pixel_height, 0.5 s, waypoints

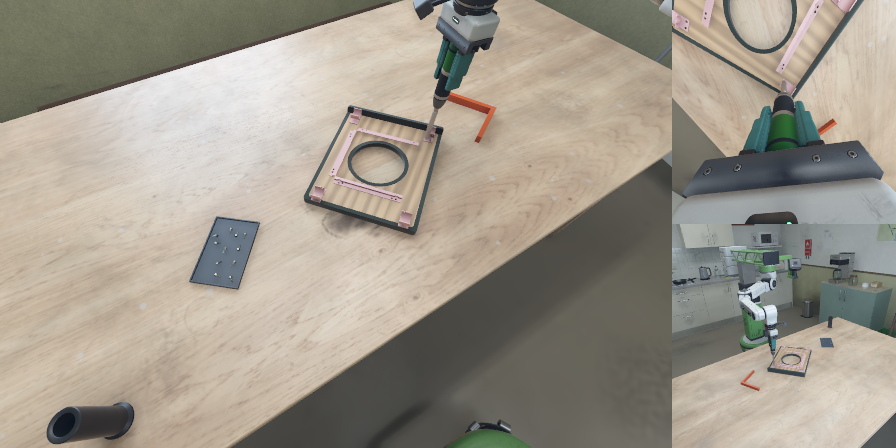R 222 360 555, 0 100 0, -38 0 93, 31. Base. Head -31 59. Camera 548, 0 86 51, 100 0 0

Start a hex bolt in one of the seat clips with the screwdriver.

R446077184500500500470 B500500500
